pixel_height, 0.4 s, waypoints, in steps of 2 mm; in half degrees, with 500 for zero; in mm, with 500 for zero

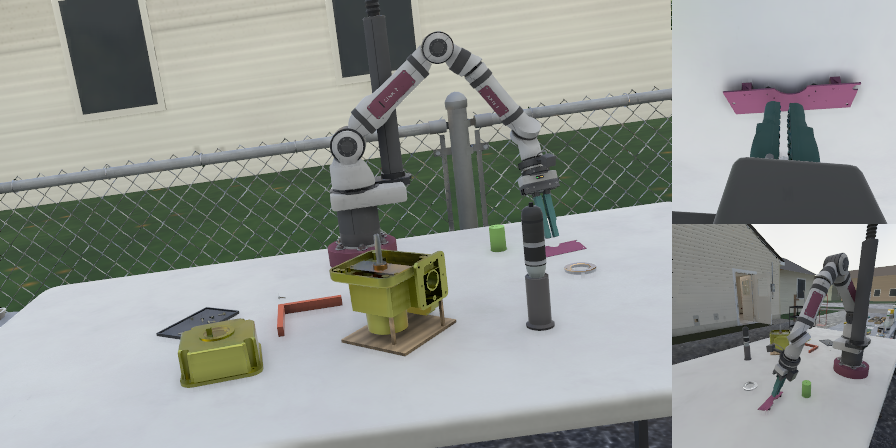R 431 455 1569, 8 93 -36, 100 -5 8, 6. Camera 1258, -3 23 97, 99 14 0

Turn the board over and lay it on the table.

R543232401480450520502
